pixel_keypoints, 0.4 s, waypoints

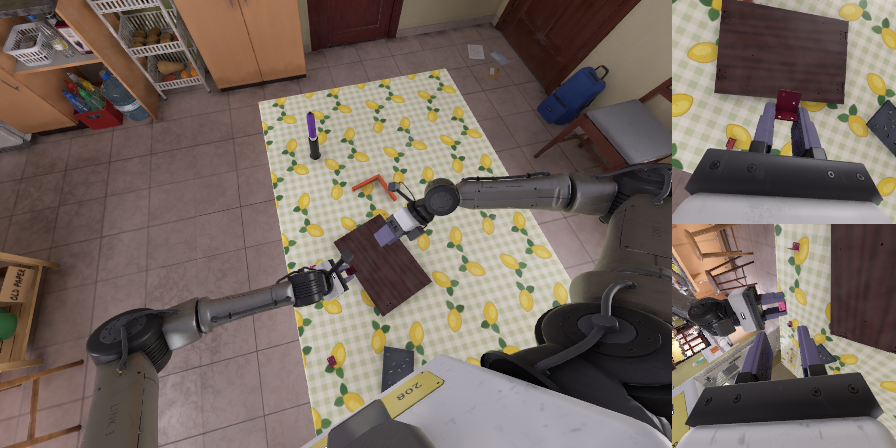R 131 36 642, -63 57 52, 61 -4 79, 33. L 25 151 713, 57 -1 82, 48 82 -32, 23. Base. Camera 873, 0 -36 -93

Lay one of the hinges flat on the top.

R559517615522552589529550578 L482587500509579505506570495 B500500500
